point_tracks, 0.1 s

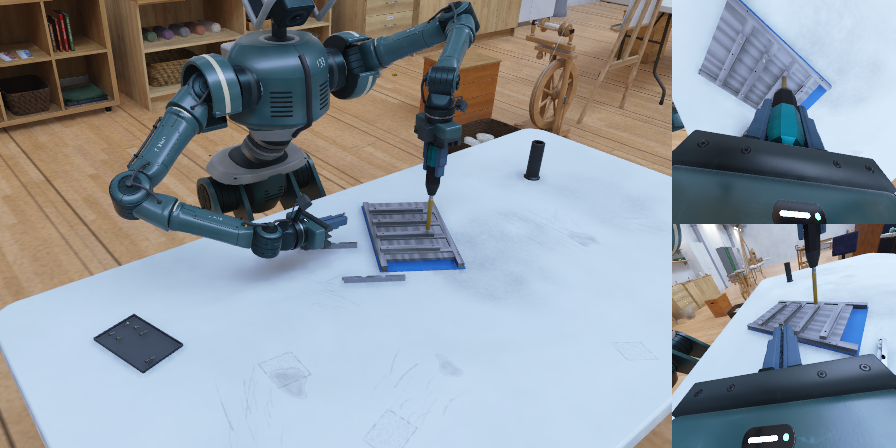R 11 -9 1448, 75 -21 63, 65 39 -65, 2. L 228 -131 1457, -2 87 50, 52 44 -74, 33. Base. Camera 1575, 3 -86 -50
0: (298.9, 230.3, 1.373)
1: (336.5, 217.2, 1.455)
2: (342.7, 220.8, 1.441)
10: (437.7, 118.2, 1.397)
11: (440.0, 171.3, 1.438)
12: (425.5, 162.9, 1.477)
base: (0.000, 0.000, 0.000)

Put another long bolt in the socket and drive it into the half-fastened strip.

0: (299.0, 230.5, 1.373)
1: (336.8, 217.5, 1.455)
2: (342.5, 220.8, 1.442)
10: (437.7, 117.9, 1.397)
11: (435.3, 168.3, 1.450)
12: (429.8, 165.1, 1.464)
